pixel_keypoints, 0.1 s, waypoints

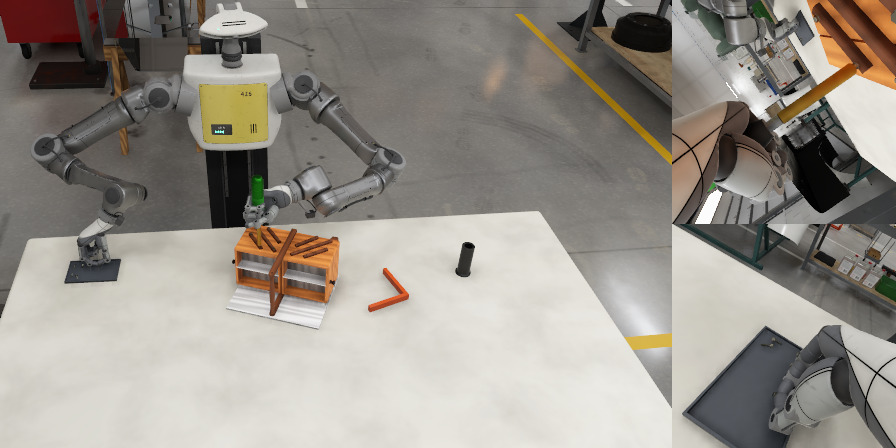R -718 123 1983, 9 89 45, -97 18 -16, 0, tips 19 45 123, 19 57 124, 7 47 74, -11 44 67. L -225 9 1725, -31 64 -70, 95 15 -27, 0, tips 23 -65 115, 22 -42 71, 6 -40 72, -10 -38 65. Base. Camera 1333, 5 -80 -60

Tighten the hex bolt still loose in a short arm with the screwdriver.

R254507500269558501259561500t500502499i500498500m500500500r500500500 L432463501418505501411504501t502494495i500493490m501490492r500491493 B500500500
